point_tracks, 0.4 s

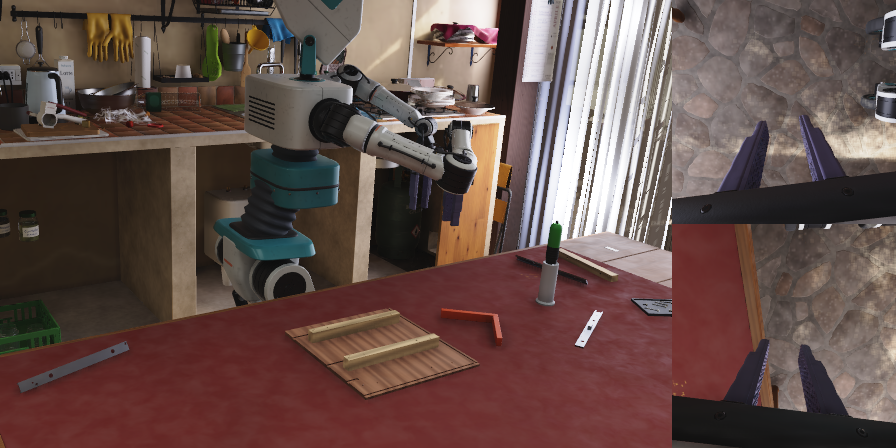R 334 -13 2114, -6 96 29, -35 -29 89, 38. L 272 -63 2388, -6 96 29, -82 12 -56, 40. Base. Camera 702, 5 -95 -29
0: (454.0, 178.3, 2.079)
1: (454.6, 221.3, 2.088)
2: (444.9, 215.6, 2.140)
10: (421.1, 168.3, 2.354)
11: (410.8, 204.8, 2.372)
12: (424.4, 203.0, 2.405)
base: (0.000, 0.000, 0.000)

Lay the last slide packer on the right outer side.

0: (455.8, 181.4, 2.042)
1: (455.5, 225.1, 2.051)
2: (447.0, 219.1, 2.104)
10: (428.4, 170.7, 2.320)
11: (417.5, 207.5, 2.341)
12: (432.2, 205.8, 2.371)
base: (0.018, 0.001, 0.039)
